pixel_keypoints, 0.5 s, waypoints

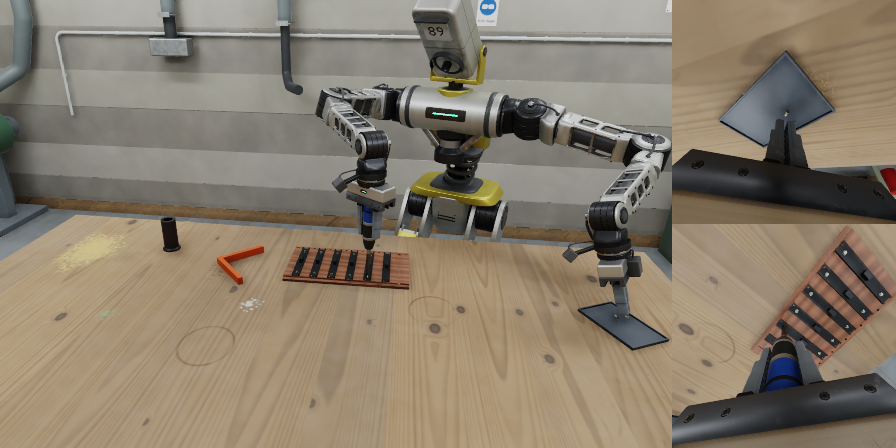R 79 17 1168, 0 91 41, -70 -29 65, 32. L 617 180 1063, 27 94 19, 61 -32 73, 3. Base. Camera 623, 1 -91 -40

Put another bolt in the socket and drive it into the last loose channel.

R533438501537514503525506498 L775549503785622504782631500 B500500500
